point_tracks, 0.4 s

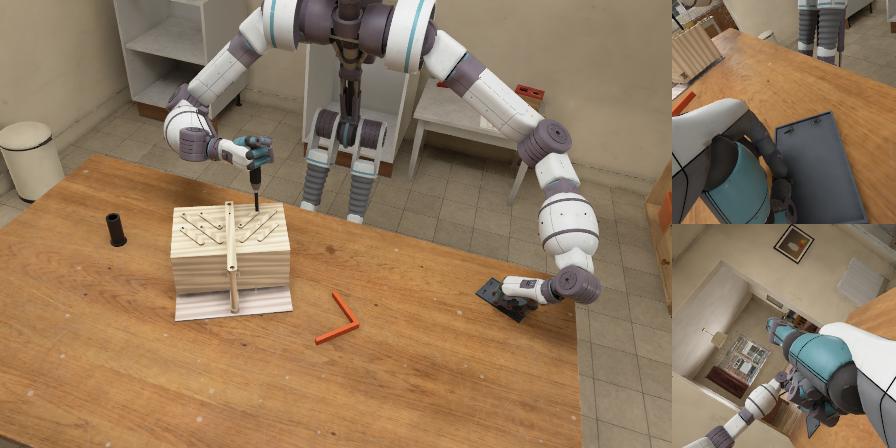R -145 -204 1413, 95 -18 25, 31 62 -72, 0, tips 84 118 99, 32 46 76, 7 44 71. L 499 244 1522, -6 68 74, 88 39 -29, 0, tips 24 -46 133, 27 -71 136, 9 -54 93. Base. Camera 1150, 8 -75 -65
0: (236.3, 153.6, 1.383)
1: (280.1, 145.1, 1.420)
2: (281.8, 148.9, 1.406)
3: (0.084, 0.118, 0.099)
4: (0.032, 0.046, 0.076)
5: (0.007, 0.044, 0.071)
10: (520.8, 282.9, 1.434)
11: (511.0, 309.0, 1.519)
12: (504.3, 306.0, 1.525)
13: (0.024, -0.046, 0.133)
14: (0.027, -0.071, 0.136)
15: (0.009, -0.054, 0.093)
base: (0.000, 0.000, 0.000)

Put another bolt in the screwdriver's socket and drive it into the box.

0: (236.2, 155.0, 1.385)
1: (279.8, 145.9, 1.421)
2: (281.6, 149.8, 1.407)
4: (0.032, 0.048, 0.074)
5: (0.007, 0.047, 0.069)
10: (519.3, 285.3, 1.443)
11: (509.3, 310.8, 1.529)
12: (502.4, 308.1, 1.534)
13: (0.024, -0.047, 0.133)
14: (0.027, -0.070, 0.136)
